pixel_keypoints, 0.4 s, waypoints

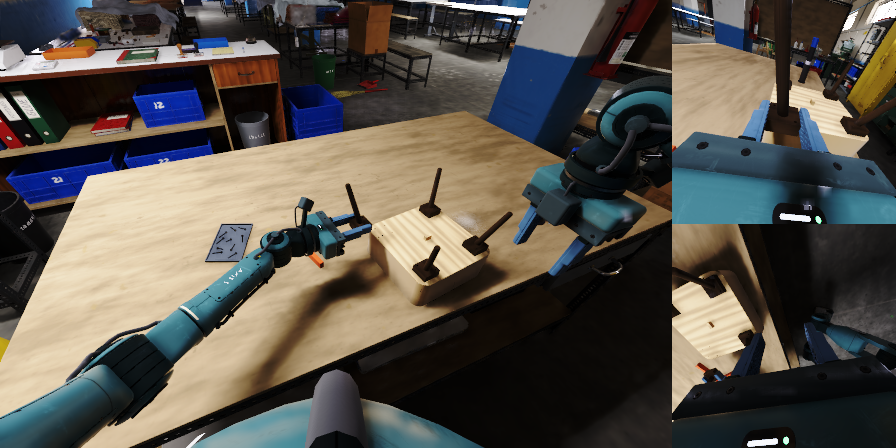R 311 42 424, -1 74 67, 34 63 -70, 56. L 58 -2 665, 87 -27 41, 48 58 -66, 39. Base. Head 0 42. Camera 572, 0 -74 -67

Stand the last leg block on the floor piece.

R749442501 L478518500525501520521494481 B518457500 E499500
